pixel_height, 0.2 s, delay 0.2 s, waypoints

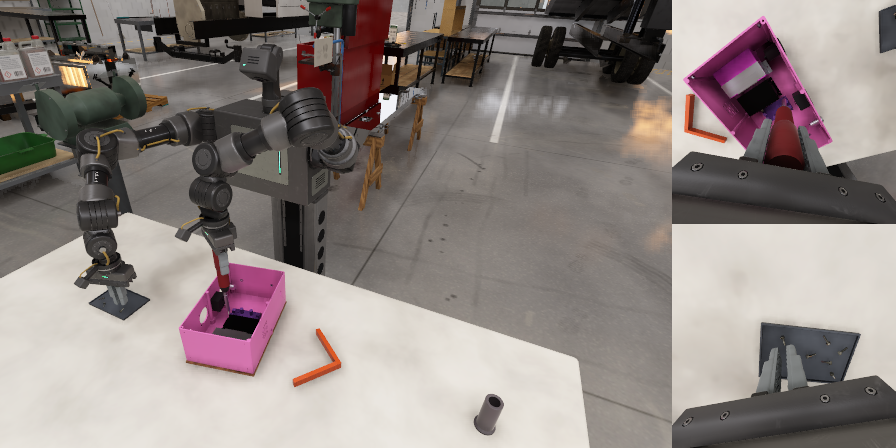R -601 797 822, 0 100 0, -100 0 8, 9. L -273 619 776, 0 100 -1, -56 0 83, 35. Base. Camera 838, 2 53 85, 100 -4 0

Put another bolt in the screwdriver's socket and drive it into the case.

R120300036500500500501 L221264219500500500487 B500500499
